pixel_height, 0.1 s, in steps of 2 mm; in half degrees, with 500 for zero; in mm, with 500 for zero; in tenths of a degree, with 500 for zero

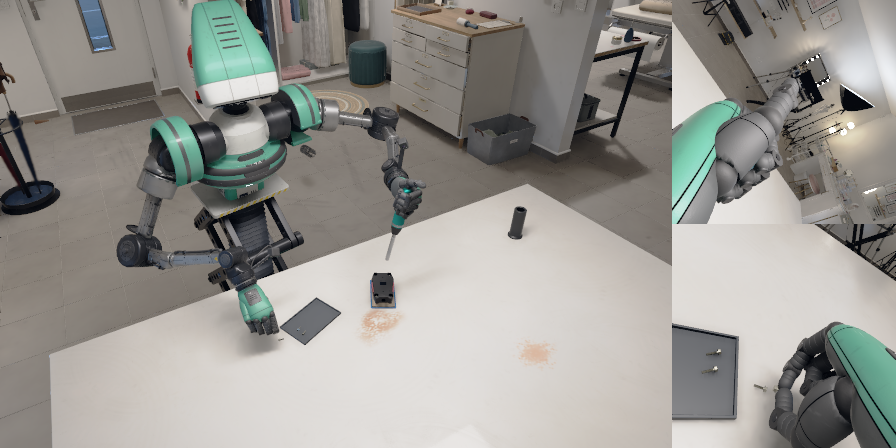R -202 945 860, 19 98 -4, 42 -11 -90, 0, tips 18 39 106, 20 52 108, 7 44 68, -10 42 60, -21 40 54. L 121 635 991, -56 -18 -81, -80 -10 58, 0, tips 66 -95 80, 22 -38 68, 5 -36 69, -11 -31 64, -27 -38 71. Base. Camera 1738, -2 58 82, 100 4 0

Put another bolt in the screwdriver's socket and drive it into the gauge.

R275326400503506488500t500502499i500497498m500500499r500500499l500500500 L394205549495502516500t498499500i500498496m500497496r499497496l500500498 B500500500
